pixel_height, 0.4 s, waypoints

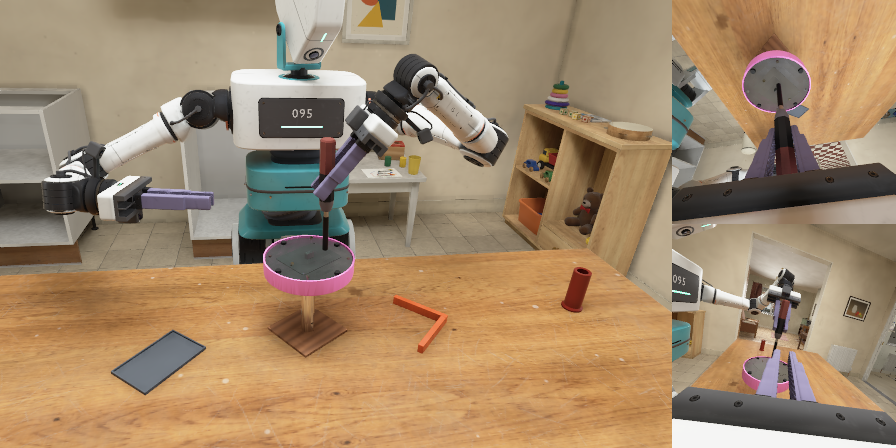R -224 348 789, 100 1 0, 0 -10 -100, 15. L -14 323 809, -61 79 -11, 16 -1 -99, 27. Base. Camera 655, 2 44 90, 100 -4 0

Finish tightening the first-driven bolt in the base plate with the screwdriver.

R204199308500500500500 L345188332500500500492 B500500500
